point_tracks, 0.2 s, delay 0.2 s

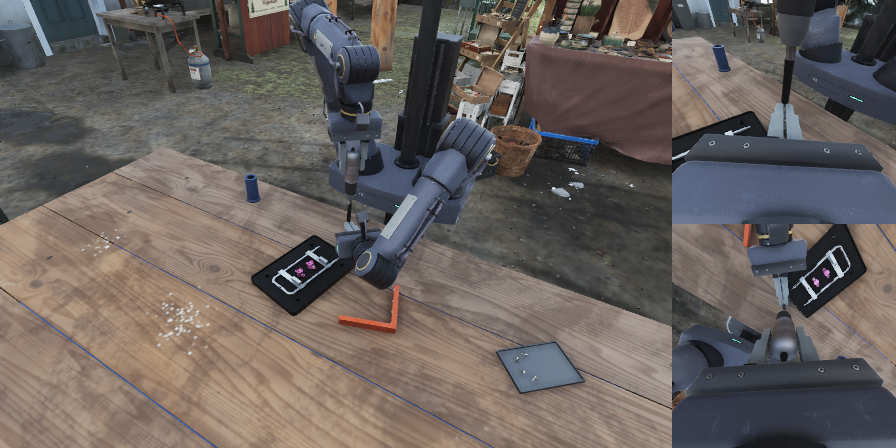R 38 -139 852, -3 77 63, -98 10 -16, 34. L 36 8 956, -22 -39 90, 97 -12 19, 2. Base. Camera 1474, 2 -78 -63
0: (354.1, 114.6, 0.777)
1: (362.3, 163.1, 0.857)
2: (339.7, 164.8, 0.848)
10: (361.6, 246.2, 0.848)
11: (352.5, 225.5, 0.958)
12: (344.5, 226.4, 0.954)
base: (0.000, 0.000, 0.000)

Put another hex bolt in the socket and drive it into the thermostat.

0: (353.7, 115.0, 0.778)
1: (355.0, 164.2, 0.854)
2: (346.6, 164.2, 0.853)
10: (361.7, 246.4, 0.848)
11: (352.3, 225.5, 0.957)
12: (344.9, 226.4, 0.954)
